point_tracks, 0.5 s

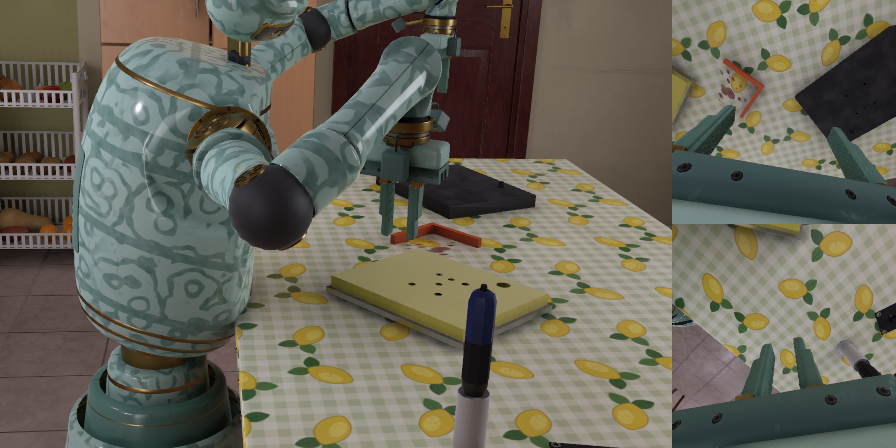R 85 5 1241, -3 94 34, 93 15 -35, 24. L 207 -280 1947, -4 95 31, 37 -27 89, 110. Base. Camera 617, 4 -95 -31
0: (403.6, 139.5, 1.200)
1: (383.2, 223.9, 1.248)
2: (414.4, 229.0, 1.233)
10: (437.7, 32.1, 1.910)
11: (441.8, 85.5, 2.004)
12: (424.6, 94.6, 1.889)
base: (0.000, 0.000, 0.000)

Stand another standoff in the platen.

0: (375.5, 189.9, 1.099)
1: (356.3, 275.3, 1.160)
2: (394.4, 285.2, 1.134)
10: (437.6, 32.0, 1.909)
11: (441.8, 85.4, 2.004)
12: (424.5, 94.5, 1.889)
